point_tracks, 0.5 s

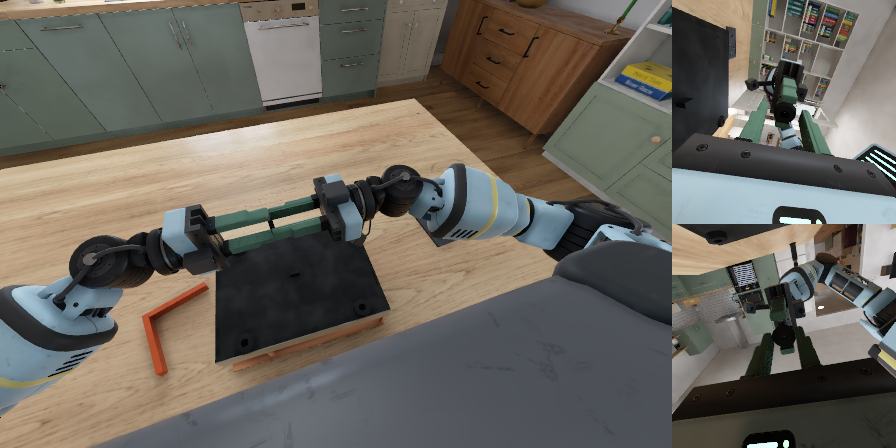R -91 -2 386, -95 26 -18, 32 76 -57, 31. L -112 4 384, 95 -25 19, 0 -60 -80, 44. Base. Head -18 53. Camera 548, 0 -60 -80
0: (348.6, 203.2, 0.408)
1: (274.7, 210.0, 0.400)
2: (280.5, 234.1, 0.371)
10: (182.6, 245.8, 0.361)
11: (258.9, 212.6, 0.358)
12: (268.4, 236.8, 0.409)
base: (0.000, 0.000, 0.000)
head: (-0.321, 0.924)

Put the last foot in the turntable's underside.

0: (348.6, 203.2, 0.408)
1: (274.8, 210.5, 0.400)
2: (280.4, 233.5, 0.372)
10: (182.7, 245.9, 0.361)
11: (259.6, 213.9, 0.361)
12: (268.1, 235.8, 0.407)
head: (-0.318, 0.925)
